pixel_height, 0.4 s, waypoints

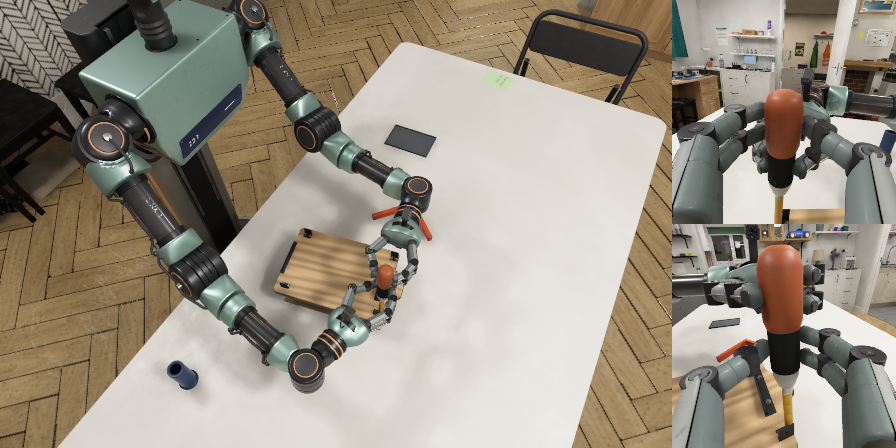R 54 882 415, 66 6 75, 75 -2 -66, 22, tips 0 -20 145, 12 20 147, -12 20 146. L 61 835 427, -37 -6 -93, -93 -1 37, 28, tips 0 22 145, 12 -22 146, -12 -23 146. Base. Camera 1088, -4 83 56, 100 5 0

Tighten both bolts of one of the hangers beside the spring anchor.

R381289206500495500487t500501500i500499500m500499500 L384273254500495500485t500468484i500527489m500526490 B500500500
